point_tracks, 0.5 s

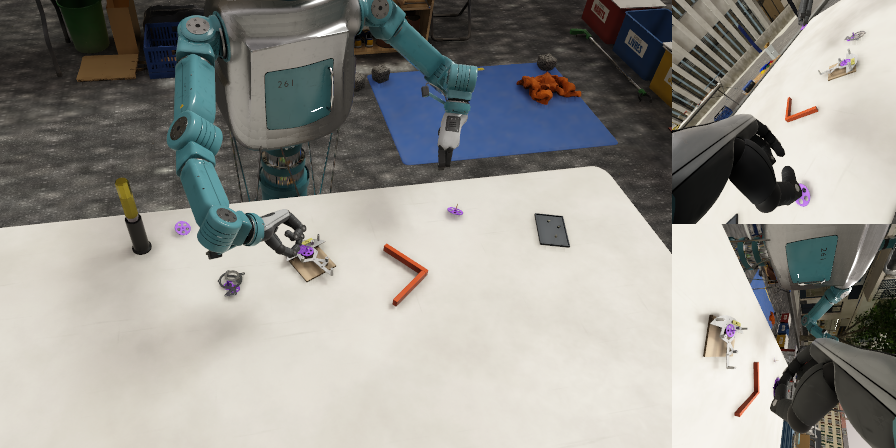R -72 51 1233, 65 60 46, 29 -76 58, 0, tips 18 39 106, 20 52 108, 7 44 67. L 275 -157 1497, -4 69 72, 16 -71 69, 9, tips 18 -30 106, 18 -65 108, 6 -43 74. Base. Camera 1876, 4 -69 -72
0: (262.0, 212.6, 1.177)
1: (299.9, 250.3, 1.227)
2: (302.9, 243.0, 1.239)
3: (0.018, 0.039, 0.106)
4: (0.020, 0.052, 0.108)
5: (0.007, 0.044, 0.067)
10: (448.3, 125.7, 1.410)
11: (440.0, 159.4, 1.507)
12: (439.7, 166.5, 1.487)
13: (0.018, -0.030, 0.106)
14: (0.018, -0.065, 0.108)
15: (0.006, -0.043, 0.074)
base: (0.000, 0.000, 0.000)

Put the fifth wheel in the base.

3: (0.018, 0.041, 0.106)
4: (0.020, 0.048, 0.105)
5: (0.007, 0.045, 0.067)
10: (448.1, 125.8, 1.410)
11: (439.8, 159.6, 1.506)
12: (439.4, 166.6, 1.487)
14: (0.018, -0.064, 0.107)
